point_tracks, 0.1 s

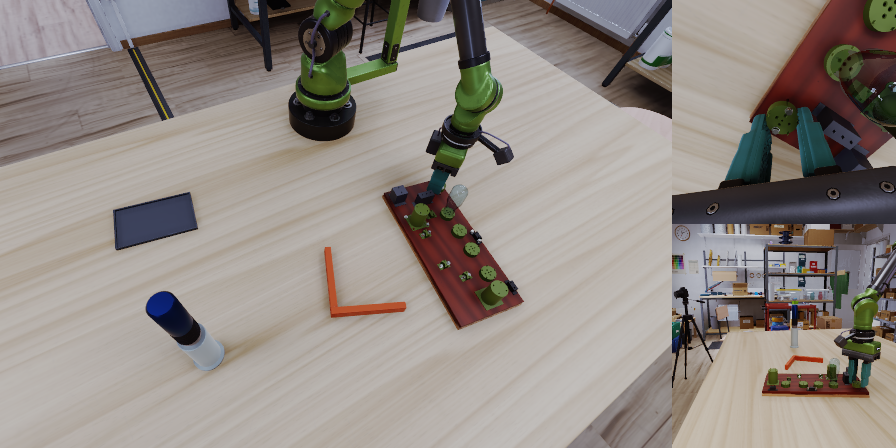R 217 -91 742, -7 56 83, -40 74 -54, 28. Camera 588, 7 -56 -83
0: (456.0, 138.2, 0.643)
1: (438.5, 173.4, 0.754)
2: (433.1, 188.3, 0.729)

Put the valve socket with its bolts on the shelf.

0: (456.0, 139.7, 0.646)
1: (437.1, 178.7, 0.750)
2: (434.8, 185.0, 0.740)
